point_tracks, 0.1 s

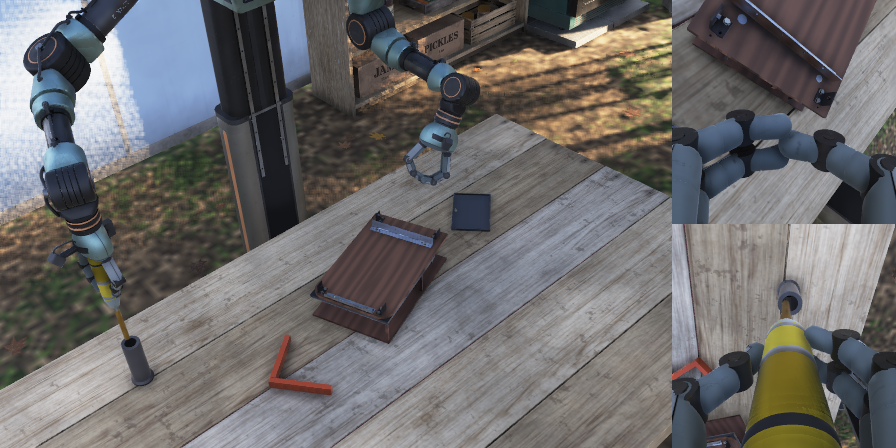R -430 117 1463, 9 77 63, -74 -37 57, 23, tips 0 -20 145, 12 22 147, -12 20 146. L 201 -100 1836, -36 89 27, -93 -33 -17, 0, tips 0 5 128, 12 -4 129, -12 -4 130. Base. Camera 2012, -8 -77 -63
0: (89.7, 236.5, 1.387)
1: (114.9, 289.5, 1.450)
2: (101.9, 280.0, 1.475)
3: (0.000, -0.020, 0.145)
4: (0.012, 0.022, 0.147)
5: (-0.012, 0.020, 0.146)
10: (439.6, 134.5, 1.803)
11: (415.5, 179.5, 1.834)
12: (423.2, 182.4, 1.838)
13: (0.000, 0.005, 0.128)
14: (0.012, -0.004, 0.129)
15: (-0.012, -0.004, 0.130)
base: (0.000, 0.000, 0.000)

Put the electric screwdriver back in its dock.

0: (94.2, 242.0, 1.405)
1: (116.4, 292.5, 1.472)
2: (107.9, 286.2, 1.489)
3: (0.000, 0.006, 0.132)
4: (0.012, -0.001, 0.138)
5: (-0.012, 0.000, 0.138)
10: (439.6, 134.4, 1.803)
11: (415.6, 179.5, 1.834)
12: (423.2, 182.3, 1.838)
13: (0.000, 0.004, 0.127)
14: (0.012, -0.003, 0.129)
15: (-0.012, -0.002, 0.129)
